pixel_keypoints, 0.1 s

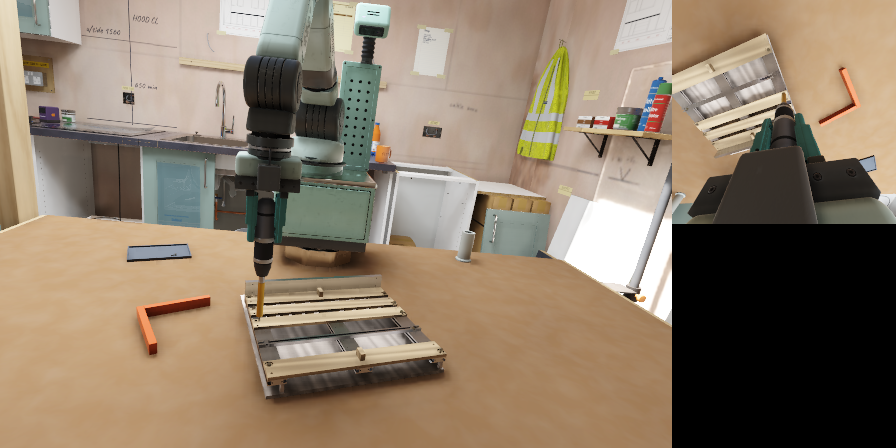R -113 14 617, -11 95 28, -98 -6 -20, 31. Camera 1160, 11 -96 -27

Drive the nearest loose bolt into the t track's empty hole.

R439398455439517451426516461
